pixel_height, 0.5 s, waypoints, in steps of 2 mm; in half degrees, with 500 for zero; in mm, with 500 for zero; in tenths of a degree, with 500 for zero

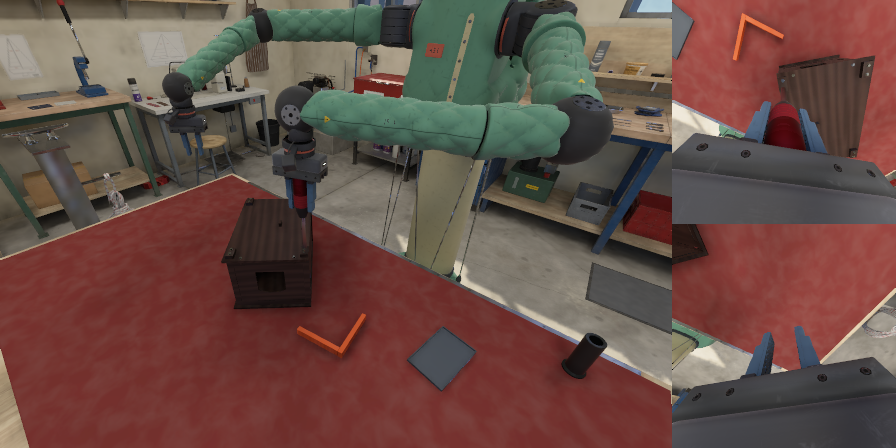R -492 393 1027, 0 100 0, -100 0 -8, 30. L -76 358 607, -1 100 -3, -94 0 35, 37. Base. Camera 1434, 1 56 83, 100 -1 0

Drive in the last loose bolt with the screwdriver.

R194150521500500500500 L301199543500500500463
